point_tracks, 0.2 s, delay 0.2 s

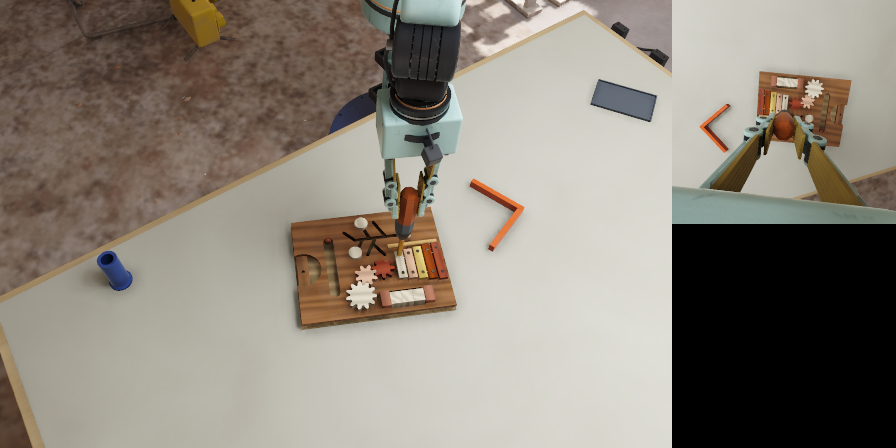R 130 -38 1082, 2 59 80, -100 8 -3, 33. Base. Camera 1103, -1 -55 -83
0: (411.9, 156.8, 0.985)
1: (421.0, 200.8, 1.082)
2: (392.0, 203.2, 1.081)
base: (0.000, 0.000, 0.000)

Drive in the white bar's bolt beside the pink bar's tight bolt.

0: (412.5, 156.7, 0.985)
1: (412.0, 201.1, 1.082)
2: (401.1, 202.0, 1.081)
